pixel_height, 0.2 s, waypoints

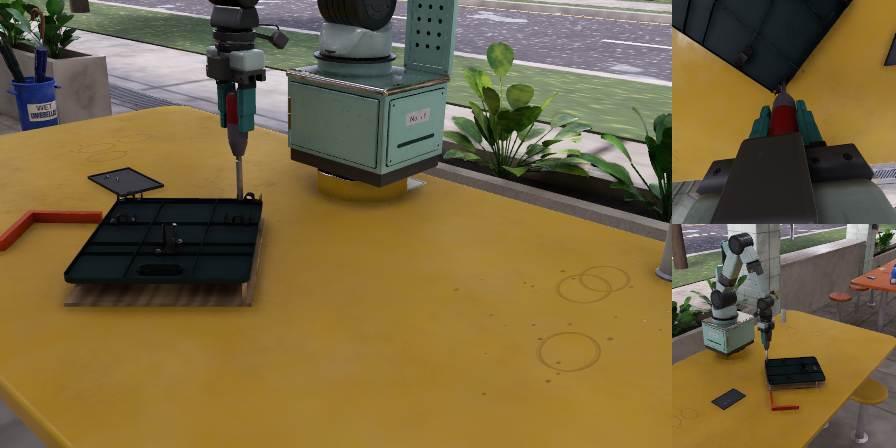R -162 289 1118, 0 100 -1, -76 0 65, 35. Camera 479, 1 39 92, 100 -2 0

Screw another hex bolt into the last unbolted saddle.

R236121190500500500490
